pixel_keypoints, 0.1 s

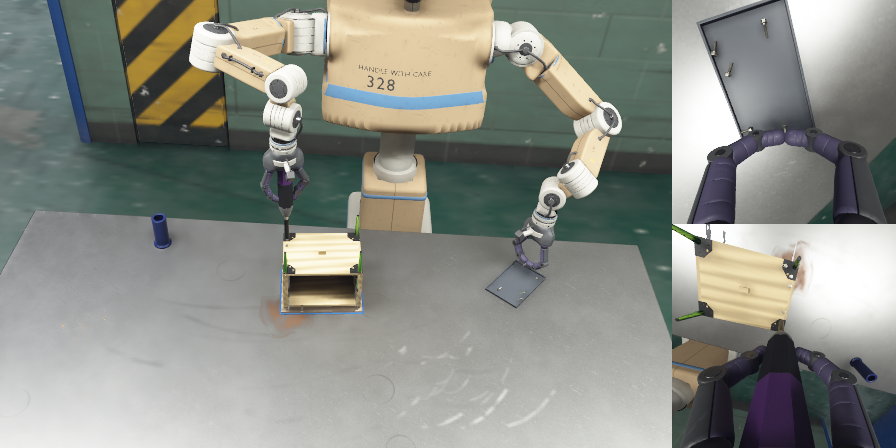R -124 -66 1774, -4 72 69, -98 12 -18, 26, tips 0 -25 146, 0 17 146. L 510 110 1999, -14 79 59, -57 -55 61, 0, tips 0 8 129, 0 -6 130. Base. Camera 1416, 3 -75 -66

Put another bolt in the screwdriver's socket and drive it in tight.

R447386490454445490441447492t500527488i500463478 L702500494686549494691556494t500498499i500504498 B500500500
